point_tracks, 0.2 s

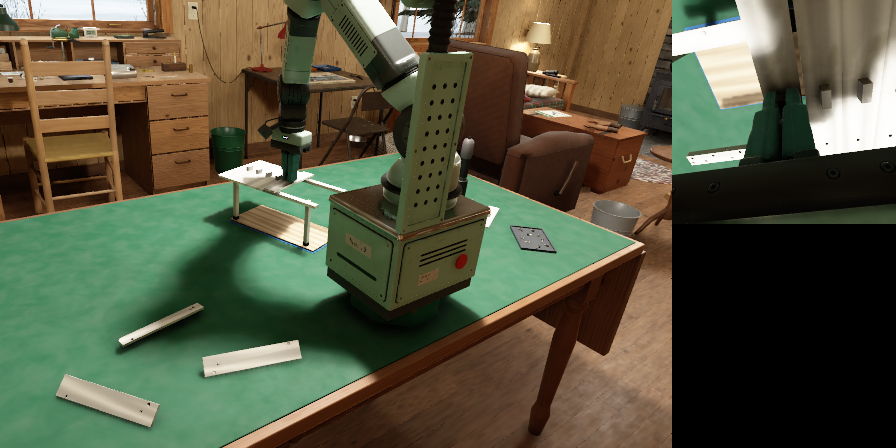R -120 -126 1369, -8 90 42, -84 -29 46, 7. Camera 1392, 8 -90 -42
0: (290.8, 129.9, 1.318)
1: (293.0, 176.1, 1.363)
2: (284.8, 173.6, 1.375)

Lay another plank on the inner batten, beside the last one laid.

0: (289.8, 130.7, 1.320)
1: (290.9, 176.6, 1.366)
2: (284.9, 174.7, 1.376)
